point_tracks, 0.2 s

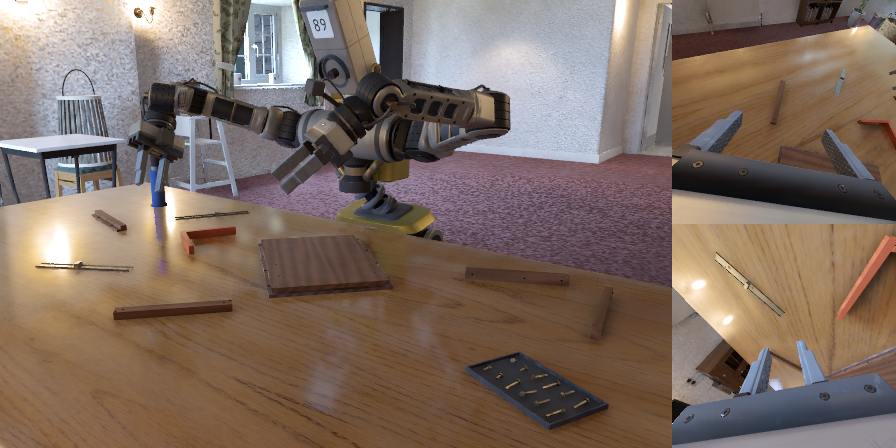R -395 -87 1216, -5 94 -33, 66 28 69, 36. L -86 -75 947, -75 66 1, -20 -25 95, 110. Base. Camera 1151, 0 -97 -26
0: (157.5, 131.6, 1.256)
1: (136.9, 177.3, 1.197)
2: (160.5, 186.1, 1.236)
10: (337.7, 129.5, 0.945)
11: (278.8, 171.1, 1.008)
12: (288.0, 185.0, 0.885)
base: (0.000, 0.000, 0.000)

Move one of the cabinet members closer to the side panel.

0: (141.1, 146.8, 1.263)
1: (115.9, 190.7, 1.199)
2: (142.6, 198.8, 1.226)
10: (337.5, 129.2, 0.945)
11: (278.6, 170.8, 1.008)
12: (287.7, 184.6, 0.885)
